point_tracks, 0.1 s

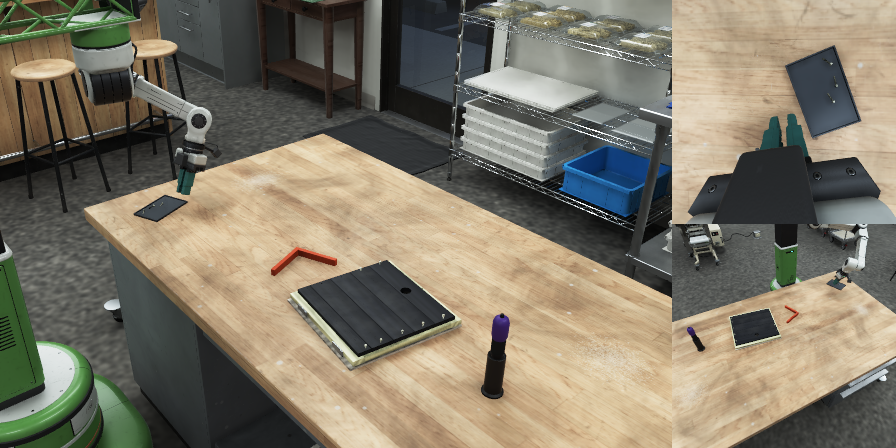R -475 -106 2230, -25 95 18, -77 -31 56, 12. Base. Camera 1077, -1 -87 -49
0: (191.0, 151.7, 2.208)
1: (186.0, 190.4, 2.222)
2: (179.4, 187.5, 2.239)
base: (0.000, 0.000, 0.000)

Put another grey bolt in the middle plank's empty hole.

0: (173.5, 152.9, 2.213)
1: (168.4, 191.5, 2.225)
2: (161.9, 188.6, 2.243)
